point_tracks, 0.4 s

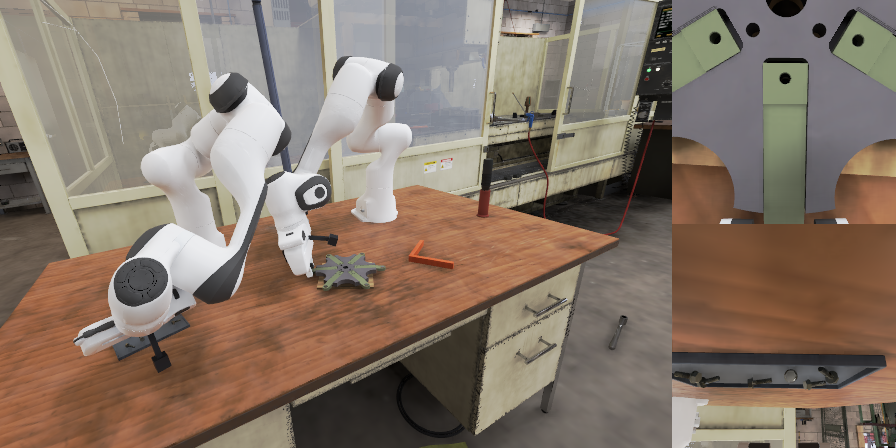R -411 218 677, -45 48 75, -72 30 -63, 13. L -76 130 930, 31 89 34, -1 36 -93, 28. Camera 473, -6 -93 -35
0: (141.0, 310.0, 0.587)
1: (149.7, 321.9, 0.687)
2: (132.5, 329.7, 0.666)
10: (294.2, 231.2, 0.889)
11: (308.0, 271.6, 0.907)
12: (309.4, 263.5, 0.952)

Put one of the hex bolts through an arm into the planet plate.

0: (142.5, 312.2, 0.607)
1: (147.7, 326.3, 0.703)
2: (131.1, 334.4, 0.681)
10: (294.1, 231.0, 0.889)
11: (308.0, 271.6, 0.906)
12: (309.4, 263.2, 0.953)
